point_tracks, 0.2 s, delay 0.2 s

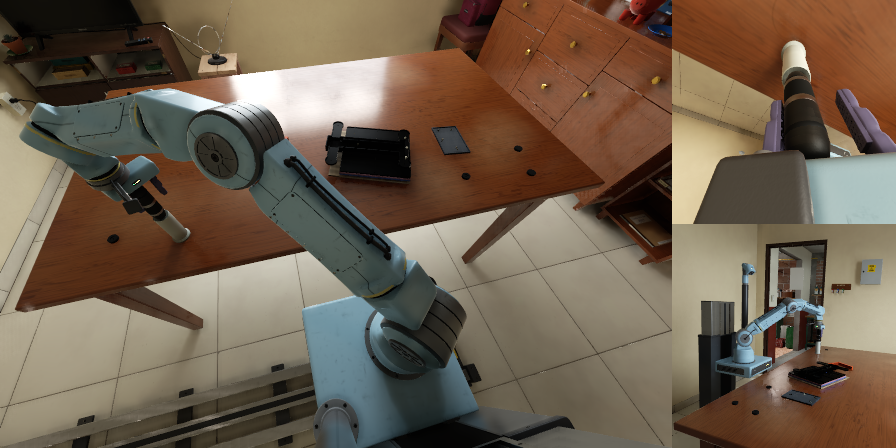R -449 -41 576, -2 54 84, 52 -71 47, 52. Base. Camera 624, 0 -54 -84
0: (99.1, 166.8, 0.475)
1: (124.8, 215.8, 0.559)
2: (152.6, 194.6, 0.593)
base: (0.000, 0.000, 0.000)

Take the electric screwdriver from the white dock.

0: (100.2, 167.7, 0.477)
1: (125.6, 216.4, 0.561)
2: (153.3, 195.3, 0.595)
